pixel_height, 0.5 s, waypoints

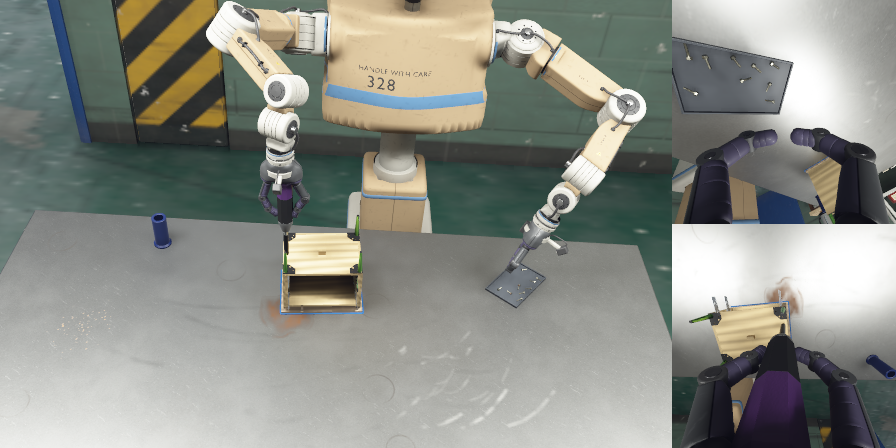R -88 1112 1292, 2 100 -1, -100 2 10, 27, tips 0 -26 146, 0 17 146. L 478 1329 1343, -41 90 -11, -41 -29 -86, 13, tips 0 15 130, 0 -14 130. Base. Camera 1416, 2 66 75, 100 -3 0

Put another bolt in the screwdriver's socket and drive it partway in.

R282210305500500500485t500527489i500462477 L510277055492545439499t500499500i500501500 B500500500
